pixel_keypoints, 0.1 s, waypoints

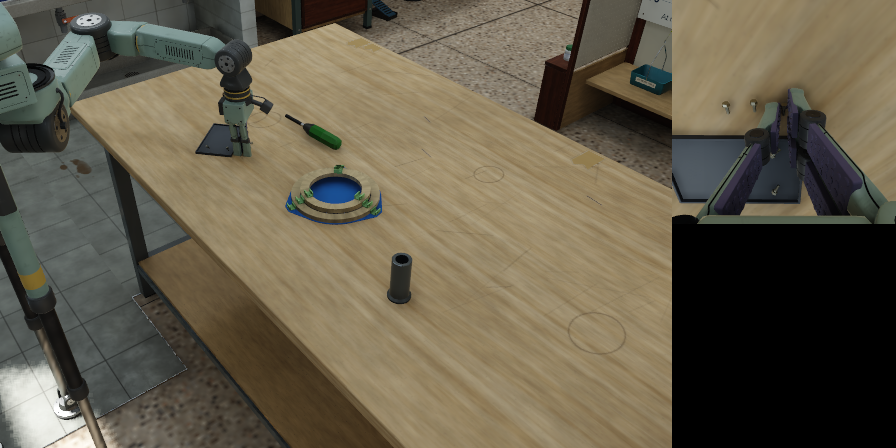R -237 -193 1703, 0 78 62, -18 61 -77, 6. Base. Camera 927, 0 -78 -62

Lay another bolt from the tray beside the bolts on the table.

R403323500409379503405392497
